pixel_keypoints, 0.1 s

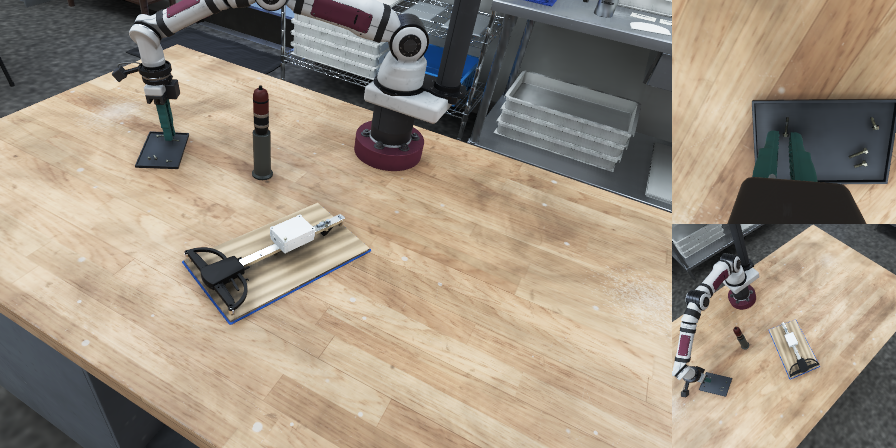R -404 -220 1220, -2 76 65, -5 65 -76, 10. Camera 1448, 8 -75 -66

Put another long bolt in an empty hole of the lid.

R324298502336362502332371502
